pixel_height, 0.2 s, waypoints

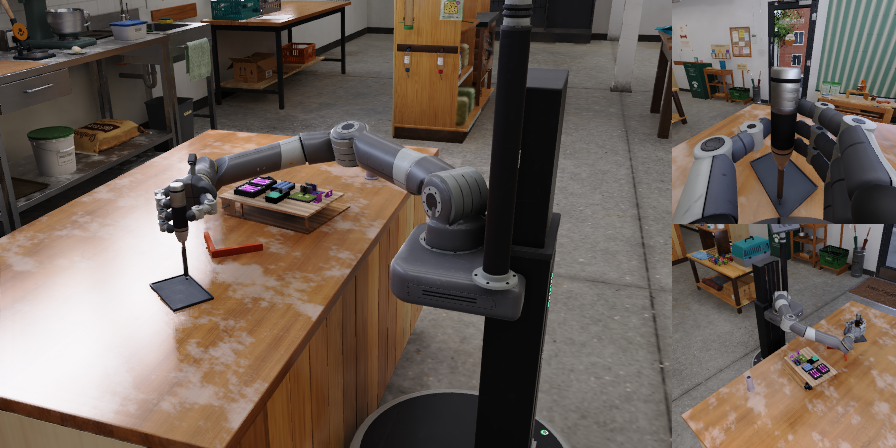R -365 585 1435, -4 -1 -100, -100 1 4, 27, tips 0 -27 175, 30 23 178, 0 24 178, -30 24 177. Base. Camera 751, -1 39 92, 100 2 0

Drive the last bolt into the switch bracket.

R179213171504501501486t500528488i500484494m500488496r500482493 B500500500
